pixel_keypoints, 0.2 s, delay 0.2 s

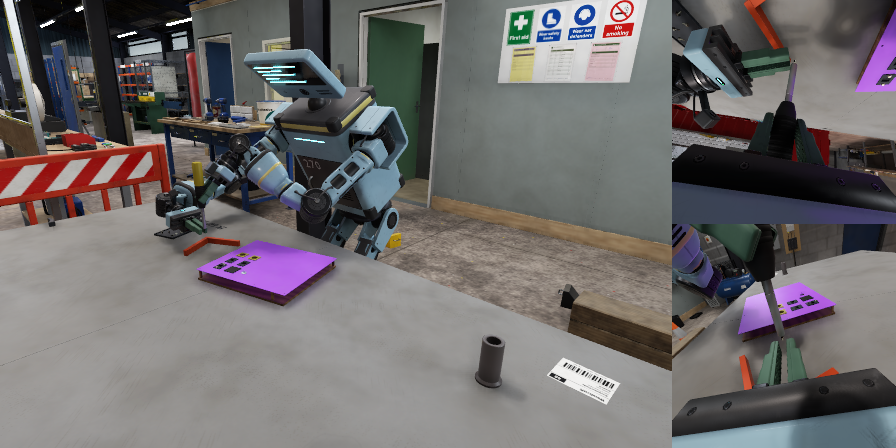R -443 20 1340, 76 42 -49, -62 25 -74, 9. L -428 -83 1292, -57 81 -15, 57 26 -78, 30. Base. Camera 523, 0 -95 -32

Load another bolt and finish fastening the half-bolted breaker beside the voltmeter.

R341474520364498522354502519 L396418472373463486371460469 B500500500
